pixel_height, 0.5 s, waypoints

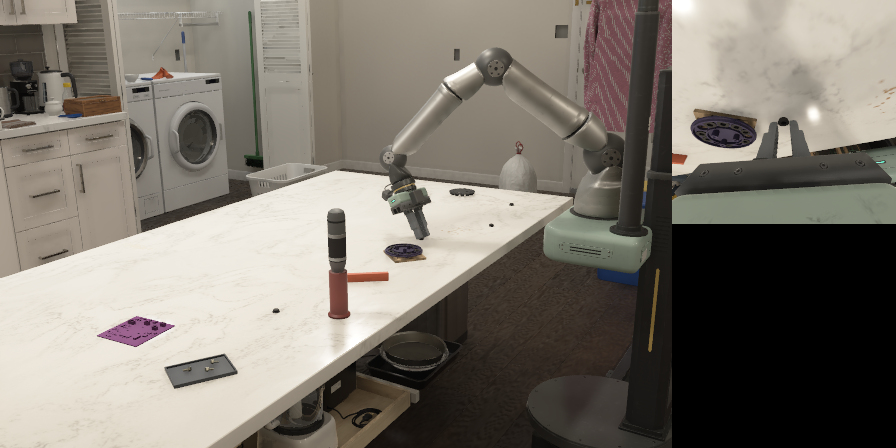R 218 572 1868, 32 87 -38, 78 -1 63, 16. Base. Camera 604, -1 28 96, 100 3 0

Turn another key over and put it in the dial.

R418226061499494501492
